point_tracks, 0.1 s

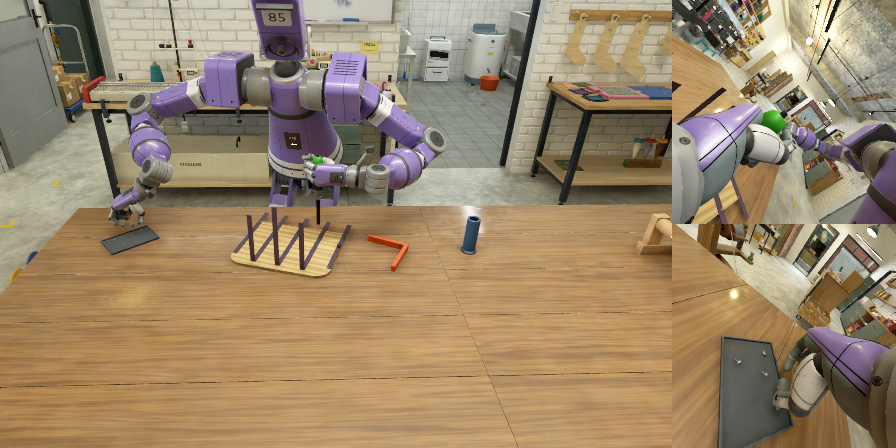R -654 9 1468, -9 85 52, -99 -3 -13, 5, tips 18 32 106, 18 62 108, 6 43 74, -10 40 66. L -92 -184 1377, -71 -38 59, 70 -30 64, 0, tips 35 -65 102, 20 -39 67, 6 -38 66, -10 -35 60. Base. Camera 1547, 2 -86 -50
0: (121.9, 192.4, 1.406)
1: (131.7, 226.1, 1.470)
2: (123.3, 225.8, 1.467)
3: (0.018, 0.032, 0.106)
4: (0.018, 0.062, 0.108)
5: (0.006, 0.043, 0.074)
6: (-0.010, 0.040, 0.066)
10: (332.4, 173.5, 1.305)
11: (306.3, 159.9, 1.383)
12: (301.2, 161.4, 1.370)
13: (0.035, -0.065, 0.102)
14: (0.020, -0.039, 0.067)
15: (0.006, -0.038, 0.066)
16: (-0.010, -0.035, 0.060)
base: (0.000, 0.000, 0.000)

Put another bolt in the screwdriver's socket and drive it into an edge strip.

0: (122.3, 192.3, 1.413)
1: (131.3, 226.4, 1.475)
2: (122.9, 225.9, 1.472)
3: (0.018, 0.032, 0.107)
6: (-0.010, 0.041, 0.066)
10: (332.3, 173.1, 1.305)
11: (306.2, 159.7, 1.383)
12: (301.2, 161.2, 1.370)
13: (0.034, -0.066, 0.102)
14: (0.020, -0.047, 0.058)
15: (0.005, -0.046, 0.059)
16: (-0.010, -0.044, 0.053)
